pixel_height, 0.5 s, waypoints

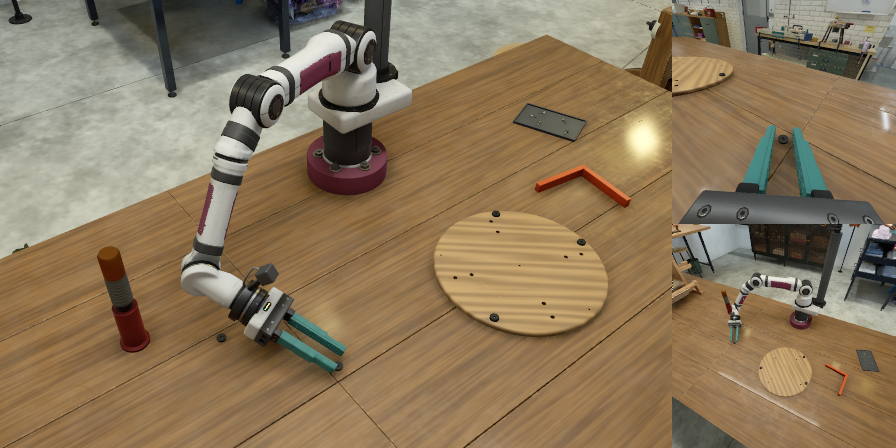R 0 844 634, 85 38 -36, -39 0 -92, 24. Camera 867, 0 67 75, 100 -1 0

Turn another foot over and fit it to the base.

R332360013
